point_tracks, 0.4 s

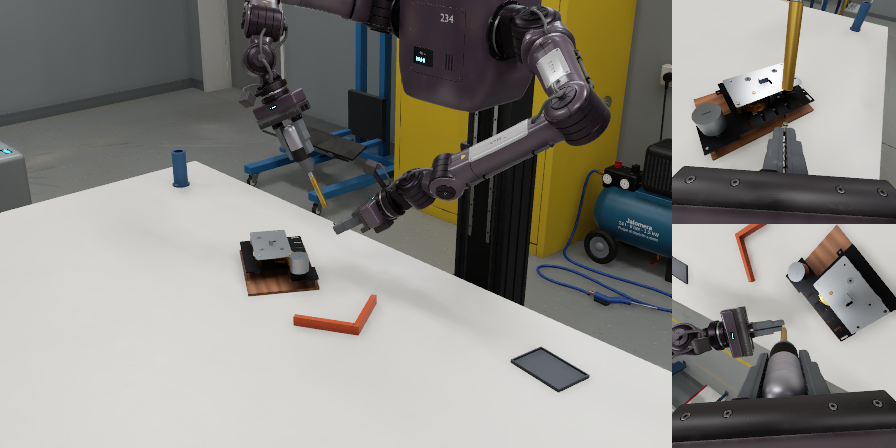R -76 -156 1812, 41 89 18, -79 25 56, 34. L 10 7 1842, -75 38 54, 41 -37 83, 2. Base. Camera 842, -1 -92 -40
0: (275.4, 97.6, 1.790)
1: (309.2, 145.8, 1.797)
2: (289.4, 153.4, 1.827)
10: (383.1, 204.6, 1.778)
11: (341.7, 224.5, 1.851)
12: (337.6, 228.3, 1.833)
base: (0.000, 0.000, 0.000)

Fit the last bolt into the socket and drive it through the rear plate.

0: (275.4, 97.2, 1.790)
1: (302.8, 147.9, 1.806)
2: (295.5, 150.7, 1.818)
10: (381.2, 203.3, 1.777)
11: (335.7, 215.7, 1.847)
12: (331.9, 219.1, 1.830)
